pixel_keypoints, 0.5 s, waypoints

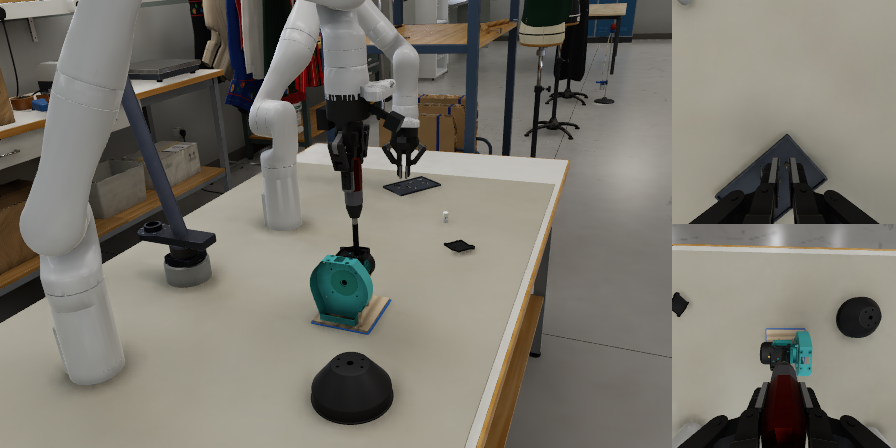R 28 -87 1022, 6 92 39, -40 38 -83, 30. L 197 -158 1682, 2 93 37, -98 -5 20, 10. Camera 605, -6 -92 -39

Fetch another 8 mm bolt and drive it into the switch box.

R511324500517422488512427512 L564366513560424514570425515
